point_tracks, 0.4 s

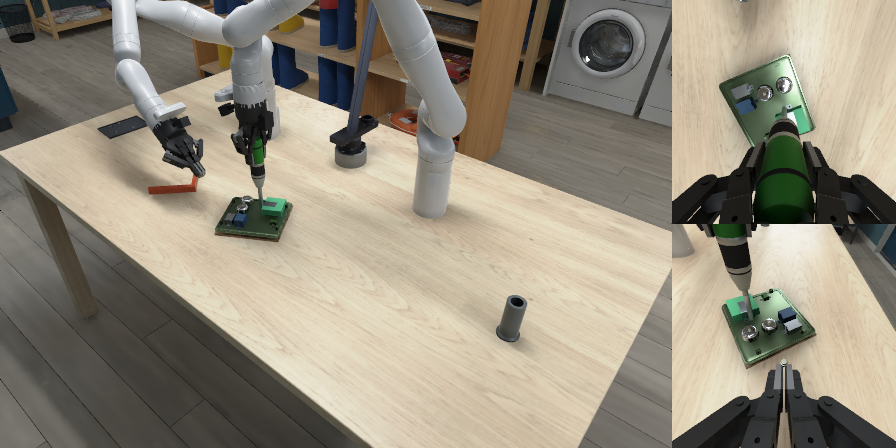R -371 -148 1380, 60 80 -5, -63 44 -64, 2. L -201 -176 1291, 0 79 61, 53 -51 68, 39. Camera 831, 0 -80 -61
0: (169.7, 132.0, 1.386)
1: (199.3, 166.0, 1.387)
2: (192.8, 169.0, 1.373)
10: (249.9, 107.7, 1.218)
11: (262.0, 147.5, 1.311)
12: (246.9, 157.6, 1.271)

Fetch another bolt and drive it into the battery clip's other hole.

0: (169.7, 132.0, 1.386)
1: (199.0, 166.1, 1.386)
2: (193.0, 168.9, 1.373)
10: (250.2, 107.3, 1.218)
11: (261.1, 147.9, 1.307)
12: (248.5, 156.4, 1.273)
